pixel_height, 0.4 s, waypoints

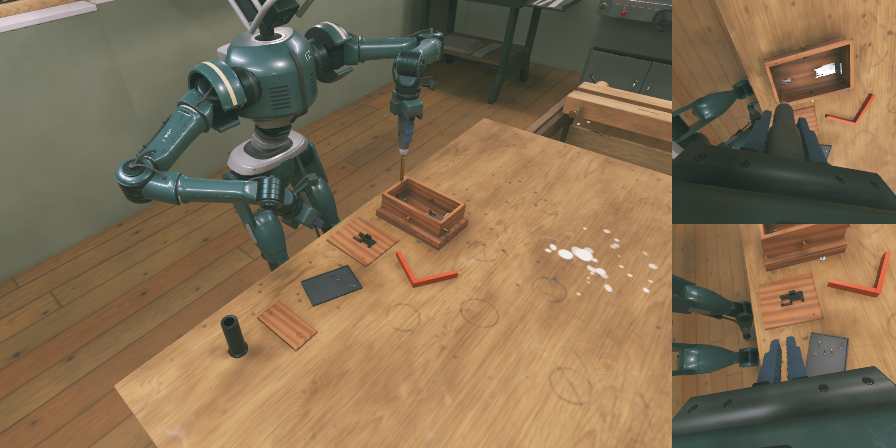R -85 739 886, 43 79 44, 71 -1 -70, 9. L 173 621 1124, -1 100 0, 28 0 -96, 35. Base. Camera 905, -3 65 76, 100 5 0

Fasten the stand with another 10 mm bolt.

R285230191463500537501 L405148234501500500465 B500500500
